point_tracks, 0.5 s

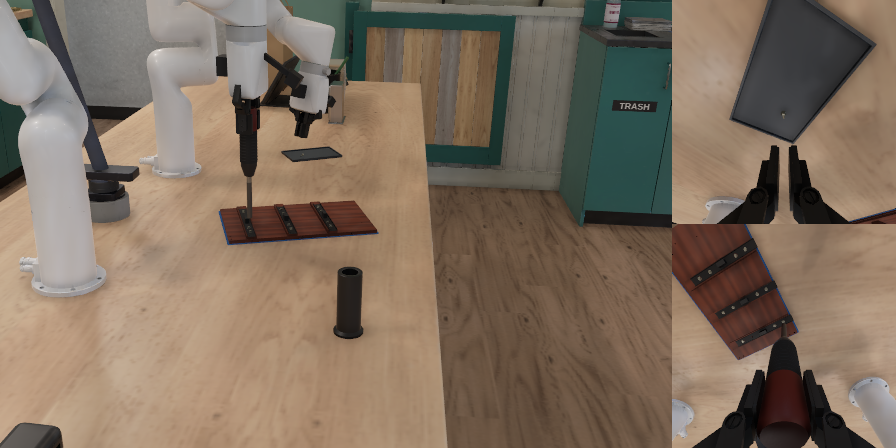R -169 -202 1432, -2 93 37, -23 35 -91, 34. L -92 -263 2045, -20 95 22, 76 29 -58, 8. Camera 593, 2 -93 -37
0: (245.7, 54.9, 1.388)
1: (251.7, 115.0, 1.457)
2: (242.2, 121.3, 1.407)
10: (309.9, 83.7, 2.018)
11: (305.3, 128.3, 2.036)
12: (297.7, 126.1, 2.053)

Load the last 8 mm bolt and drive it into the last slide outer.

0: (245.6, 54.3, 1.388)
1: (248.7, 116.4, 1.441)
2: (245.2, 118.7, 1.423)
10: (304.0, 80.5, 2.001)
11: (304.3, 125.5, 2.031)
12: (296.0, 123.5, 2.047)
